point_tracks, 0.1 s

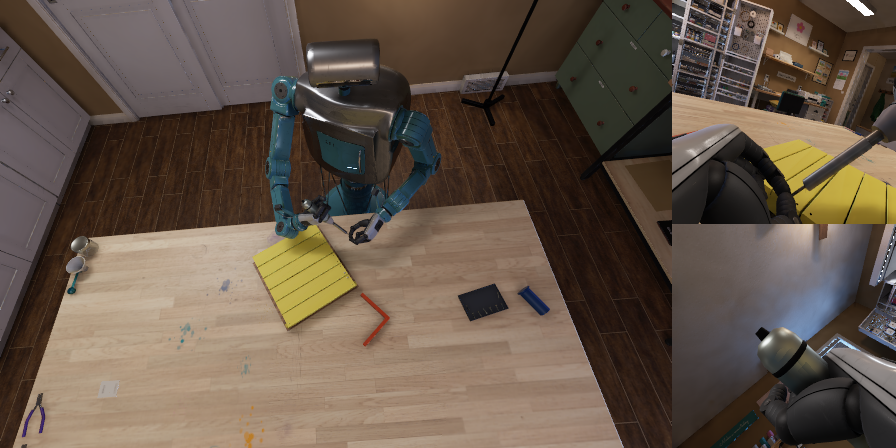R -25 -92 1046, 63 -77 -9, 43 44 -79, 0, tips 35 63 103, 20 37 69, 5 36 68. L 47 45 1157, -86 27 43, 4 -81 58, 0, tips 18 -41 106, 19 -53 107, 7 -45 65. Base. Camera 1157, -6 -45 -89
0: (305.6, 223.2, 1.057)
1: (326.5, 194.8, 1.054)
2: (328.9, 197.0, 1.038)
3: (0.035, 0.063, 0.103)
4: (0.020, 0.037, 0.069)
5: (0.005, 0.036, 0.068)
10: (377.1, 226.6, 1.105)
11: (347.6, 232.8, 1.162)
12: (347.6, 237.3, 1.151)
13: (0.018, -0.041, 0.106)
14: (0.019, -0.053, 0.107)
15: (0.007, -0.045, 0.065)
base: (0.000, 0.000, 0.000)

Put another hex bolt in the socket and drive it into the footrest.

0: (305.6, 223.1, 1.056)
1: (326.5, 194.7, 1.054)
2: (329.0, 196.9, 1.038)
3: (0.035, 0.065, 0.102)
4: (0.021, 0.045, 0.057)
5: (0.006, 0.046, 0.057)
10: (377.1, 226.5, 1.105)
11: (347.6, 232.7, 1.162)
12: (347.6, 237.2, 1.151)
13: (0.018, -0.043, 0.105)
14: (0.019, -0.051, 0.106)
